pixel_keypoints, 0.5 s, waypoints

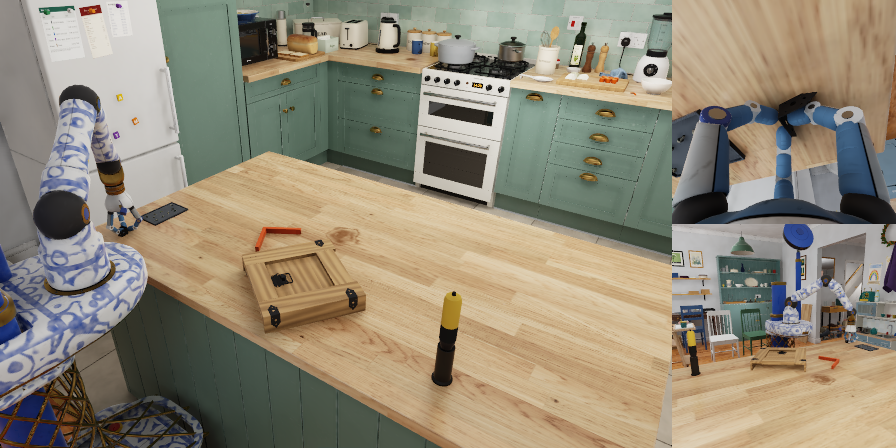R -726 23 1719, 1 87 49, -100 2 -2, 13, tips 0 -16 133, 11 6 133, -13 7 132. Base. Camera 868, 0 -87 -49

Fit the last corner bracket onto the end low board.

R283462500293508500287509500t500504499i495498499m508496500
